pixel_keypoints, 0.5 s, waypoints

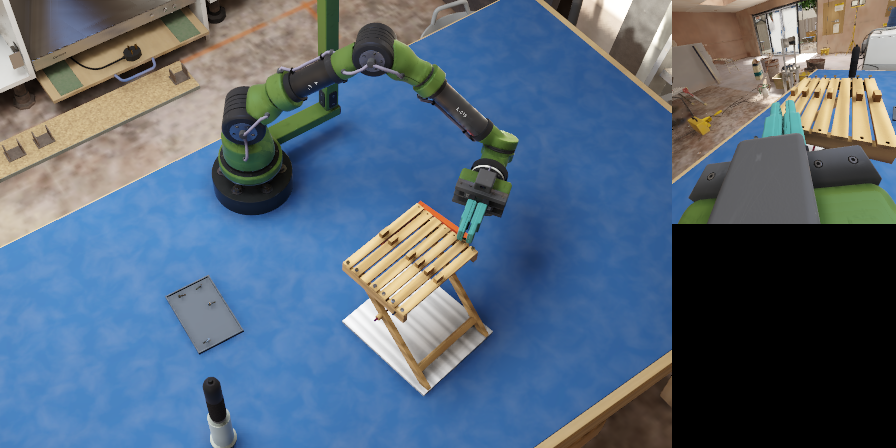R 232 15 1690, -36 75 -56, -93 -32 17, 6. Camera 1605, 0 -59 -81

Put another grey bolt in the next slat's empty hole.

R647439501634515502623509501
